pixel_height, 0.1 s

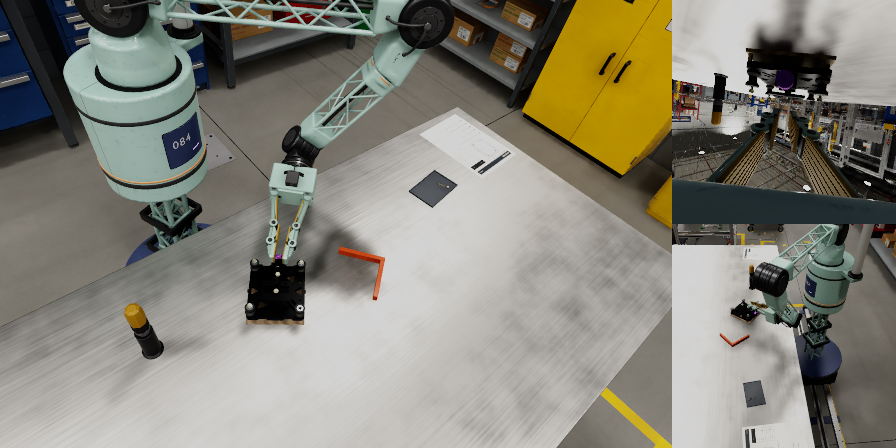R -55 899 652, -10 21 -97, 99 0 -10, 19. Base. Camera 1011, 7 76 64, 100 -9 0

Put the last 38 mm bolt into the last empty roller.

R281247125501500500525 B500500500
